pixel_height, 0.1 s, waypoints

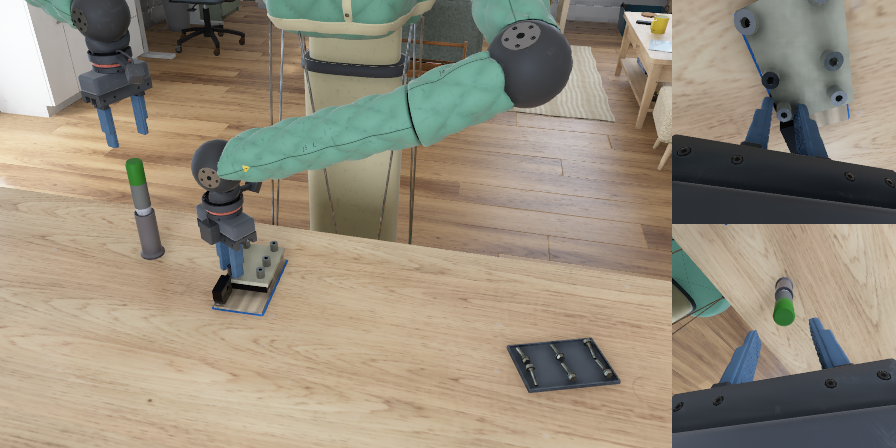R -374 456 978, 0 100 0, -56 0 -83, 56. L -194 673 870, 0 100 0, 72 -1 -69, 25. Base. Camera 721, 0 55 83, 100 0 0

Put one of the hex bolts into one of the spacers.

R126133265 L230264051501500499500 B500500500
